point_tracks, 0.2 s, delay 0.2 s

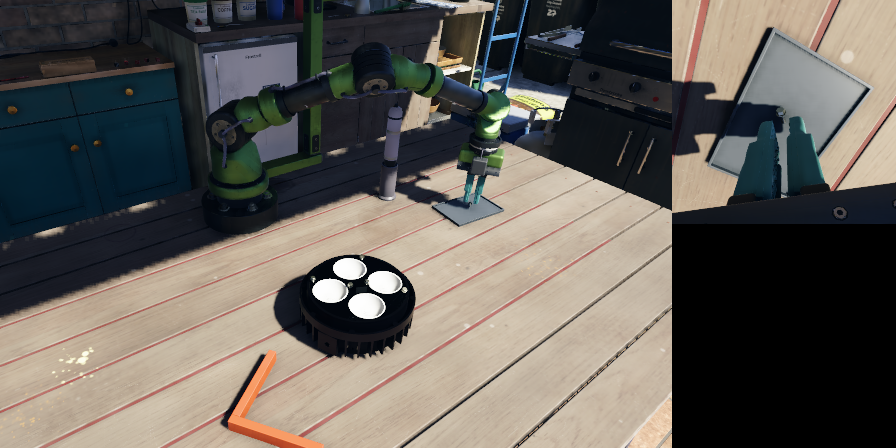R 326 -67 1132, -4 83 55, 94 22 -26, 12. Camera 590, 4 -83 -55
0: (481.7, 149.1, 1.066)
1: (464.2, 193.8, 1.136)
2: (477.8, 196.6, 1.128)

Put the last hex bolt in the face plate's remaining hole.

0: (481.6, 148.0, 1.085)
1: (464.4, 192.0, 1.155)
2: (477.9, 194.6, 1.147)
